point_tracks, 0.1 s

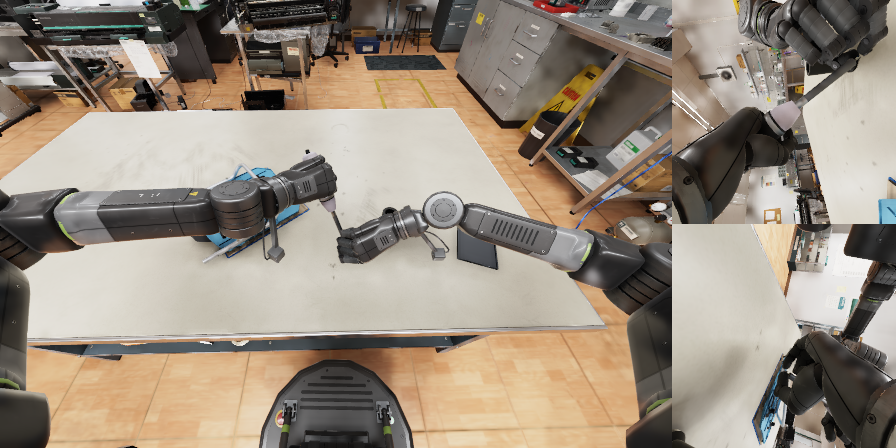R 19 45 531, -63 -4 78, -63 62 -47, 0, tips 18 37 106, 18 58 108, 7 43 71, -10 40 65, -22 40 56. L -31 -104 513, 6 -40 92, -98 17 14, 0, tips 36 -63 103, 20 -36 70, 6 -34 70, -9 -31 65, -21 -29 64. Base. Camera 1274, 0 -61 -79
0: (383.1, 248.2, 0.437)
1: (345.4, 239.0, 0.535)
2: (340.3, 244.6, 0.526)
3: (0.018, 0.037, 0.106)
4: (0.018, 0.058, 0.108)
5: (0.007, 0.043, 0.071)
6: (-0.010, 0.040, 0.065)
7: (-0.022, 0.040, 0.056)
10: (313.6, 191.5, 0.404)
11: (317.3, 178.3, 0.515)
12: (325.8, 176.6, 0.512)
13: (0.036, -0.063, 0.103)
14: (0.020, -0.036, 0.070)
15: (0.006, -0.034, 0.070)
16: (-0.009, -0.031, 0.065)
17: (-0.021, -0.029, 0.064)
base: (0.000, 0.000, 0.000)

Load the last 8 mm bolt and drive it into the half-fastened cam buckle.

0: (383.2, 248.6, 0.438)
1: (345.6, 239.4, 0.536)
2: (340.4, 245.0, 0.526)
3: (0.018, 0.036, 0.106)
4: (0.018, 0.058, 0.107)
5: (0.007, 0.043, 0.072)
6: (-0.010, 0.041, 0.066)
7: (-0.022, 0.041, 0.057)
10: (315.5, 187.1, 0.392)
11: (312.9, 174.7, 0.502)
12: (321.6, 172.7, 0.501)
13: (0.034, -0.065, 0.102)
14: (0.021, -0.046, 0.055)
15: (0.005, -0.046, 0.059)
16: (-0.010, -0.044, 0.053)
17: (-0.021, -0.041, 0.047)
